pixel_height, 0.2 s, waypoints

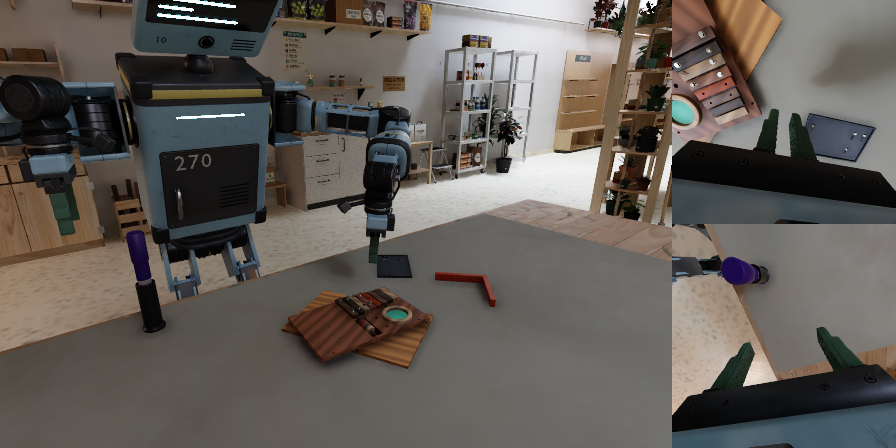R -485 190 644, 0 100 0, 49 0 -87, 85. L 82 383 889, -8 100 1, 9 -1 100, 16. Base. Camera 472, -1 31 95, 100 3 0

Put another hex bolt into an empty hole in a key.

R069220282 L375249088498499475500 B500500500
